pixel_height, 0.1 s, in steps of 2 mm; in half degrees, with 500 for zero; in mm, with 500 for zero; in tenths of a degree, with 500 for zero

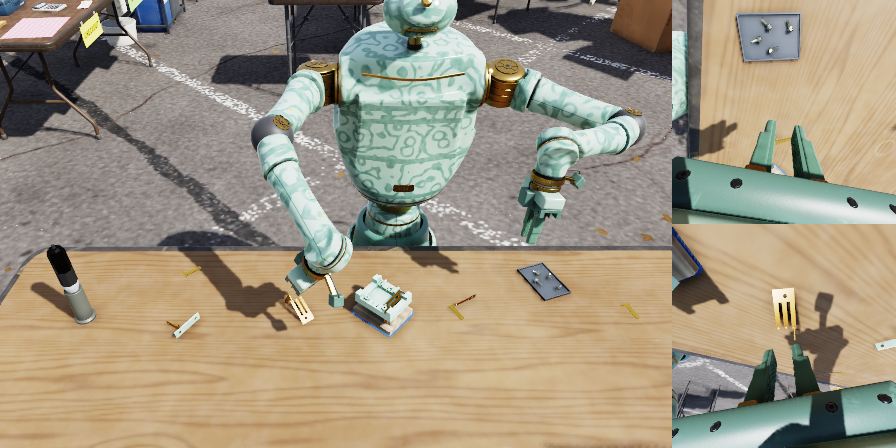R -75 833 812, -29 87 40, -73 8 -68, 20. L 439 754 891, -10 98 -17, 8 -16 -98, 20. Base. Camera 1695, 0 63 78, 100 0 0

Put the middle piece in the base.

R296289426497512508500 L521231470517507490500 B500500500
